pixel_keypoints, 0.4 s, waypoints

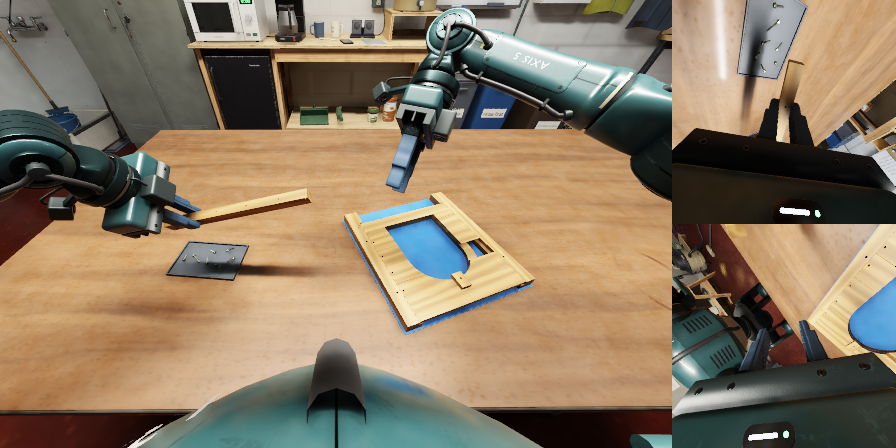R 95 -64 384, -33 93 13, 38 1 92, 42. L -258 -12 445, 25 30 92, -10 -94 34, 15. Base. Head 0 44. Camera 449, 0 -72 -69

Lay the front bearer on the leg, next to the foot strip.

R587329503554439504561448503 L373423494430439487427464513
